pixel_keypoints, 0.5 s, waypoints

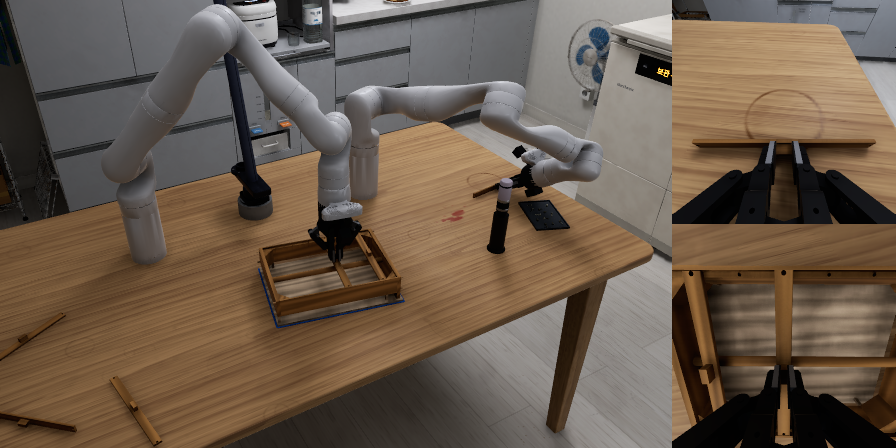R -1 66 1469, 2 84 55, -96 17 -23, 7. L 516 -121 1873, -46 13 88, 82 -32 47, 17. Camera 955, -1 -84 -55

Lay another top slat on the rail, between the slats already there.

R497477500506538501490542499 L696428500669438498665441502
